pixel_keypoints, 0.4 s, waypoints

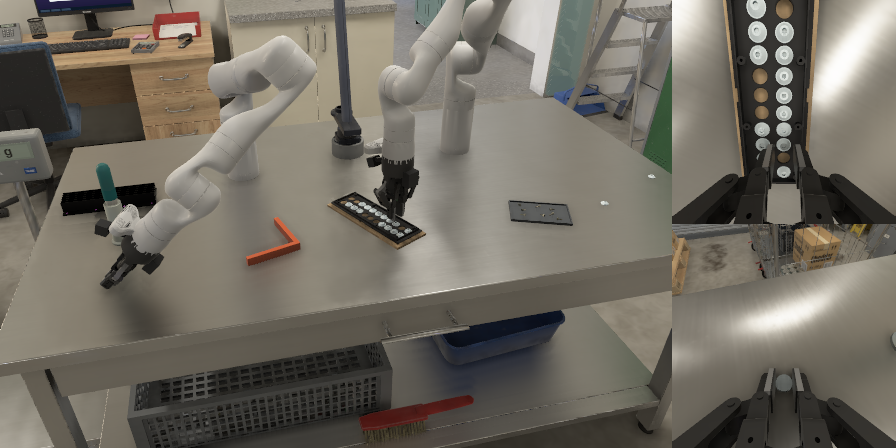R -485 114 1234, -68 57 45, 10 -54 83, 19. L 146 -38 1386, 2 84 54, 77 -36 52, 21. Camera 778, -2 -84 -54

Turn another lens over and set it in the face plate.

R306531501274584503281570499 L560410500564471500552480500
